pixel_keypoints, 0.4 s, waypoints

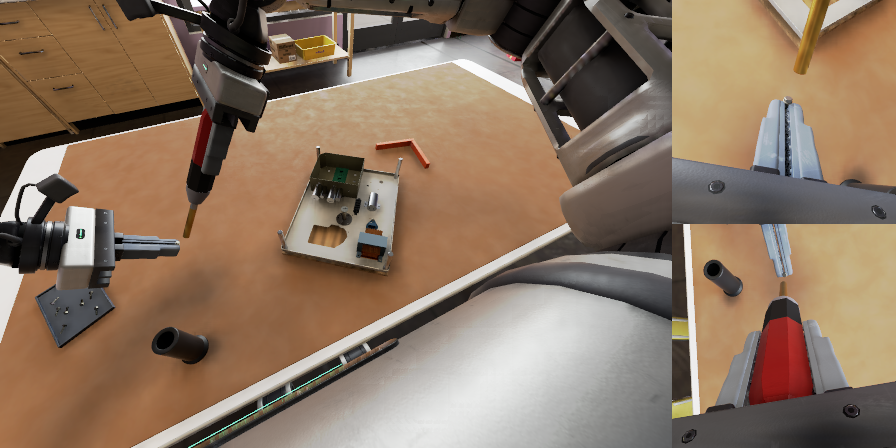R -175 -92 320, -49 72 50, -50 -70 51, 31. L -285 41 401, 63 10 77, 50 70 -51, 2. Base. Head -25 54. Camera 1249, 0 -59 -81

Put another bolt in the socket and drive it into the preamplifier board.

R394275515372414536368401487 L228531500335539503333529497 B500500500 E501500
